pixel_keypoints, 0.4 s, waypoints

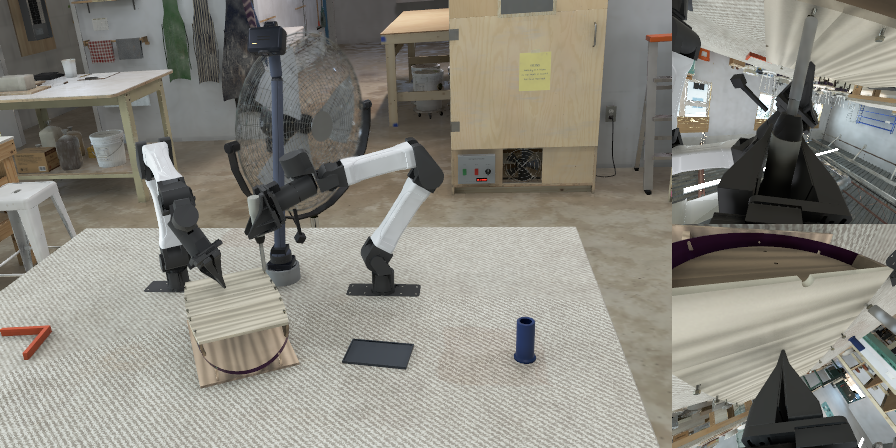R -281 149 1634, 60 80 -2, 75 -55 37, 0. L -213 24 1655, -86 46 -21, 38 32 -87, 29. Camera 852, -8 -92 -37

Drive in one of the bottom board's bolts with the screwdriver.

R358531500383592500390585500 L457480500417517502413509497
